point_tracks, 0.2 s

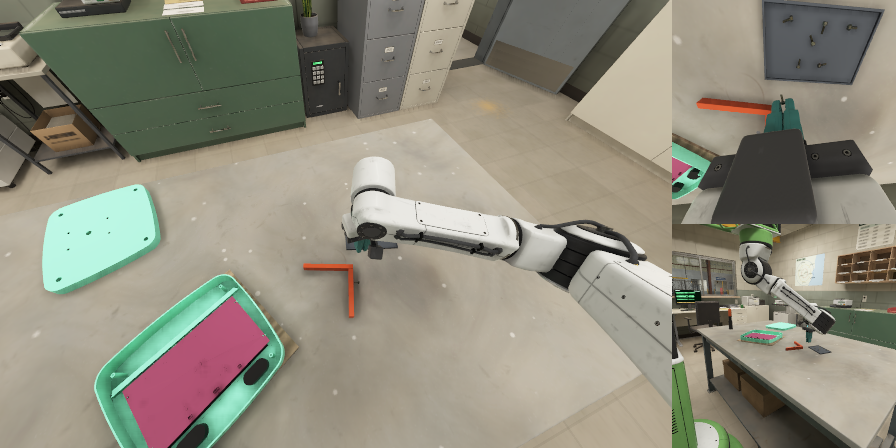R 64 55 588, -1 56 83, 96 -24 17, 6. Base. Head -20 56. Camera 1346, 0 -56 -83
0: (365.4, 217.3, 0.488)
1: (355.2, 245.6, 0.586)
2: (364.7, 243.0, 0.590)
base: (0.000, 0.000, 0.000)
head: (-0.347, 0.979)

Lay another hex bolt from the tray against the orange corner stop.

0: (367.4, 227.0, 0.472)
1: (358.3, 255.2, 0.569)
2: (364.6, 251.1, 0.575)
